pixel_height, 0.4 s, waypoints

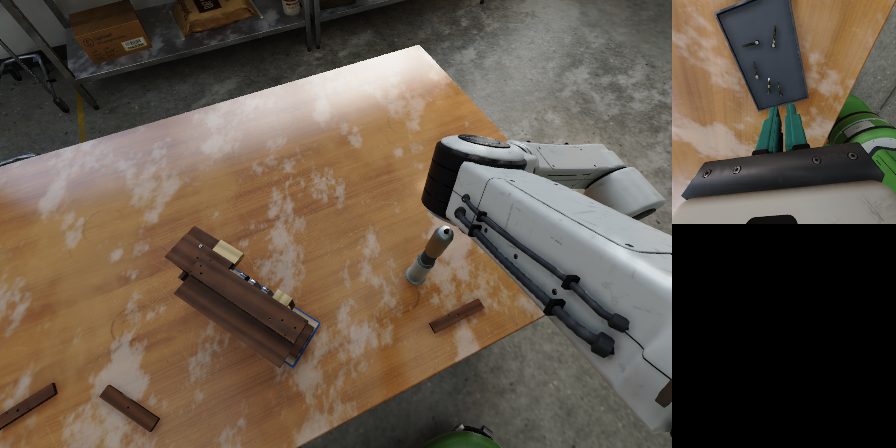R 465 647 270, 1 100 0, 72 -1 -69, 10. Base. Head -24 62. Camera 717, 0 88 47, 100 0 0

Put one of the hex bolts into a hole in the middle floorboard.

R538239084501530500500
